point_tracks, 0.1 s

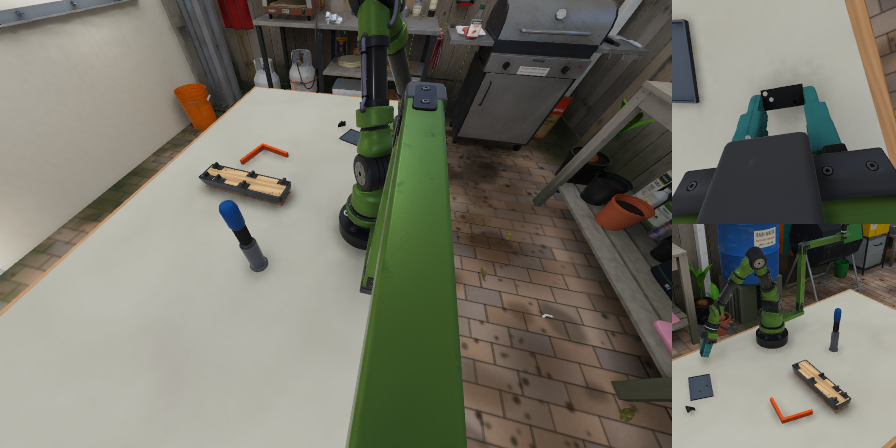R 233 -282 854, 10 28 95, 90 37 -21, 39. Camera 540, 0 -62 -78
0: (401.9, 127.3, 0.739)
1: (388.8, 146.6, 0.860)
2: (403.7, 151.3, 0.848)

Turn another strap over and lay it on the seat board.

0: (397.4, 123.5, 0.735)
1: (386.9, 146.0, 0.850)
2: (391.6, 148.3, 0.847)
